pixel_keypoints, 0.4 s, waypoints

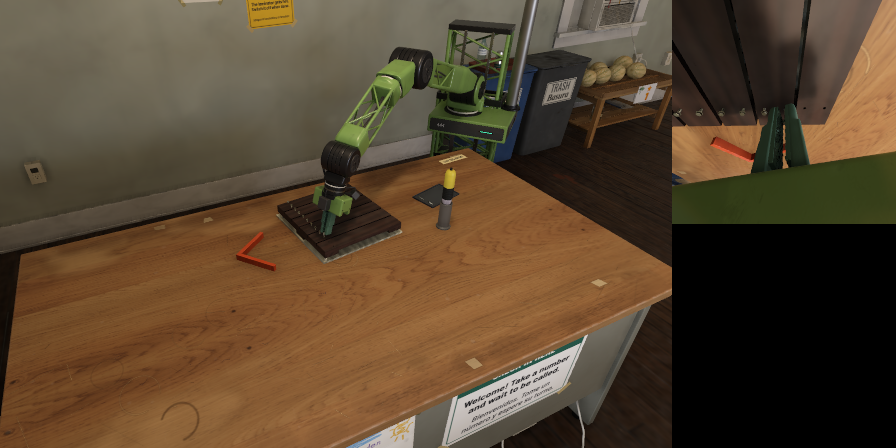R -33 32 1429, -19 90 40, 74 40 -54, 6. Base. Camera 876, -1 -83 -56

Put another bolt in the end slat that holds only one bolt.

R496461501486513499490517503 B500500500
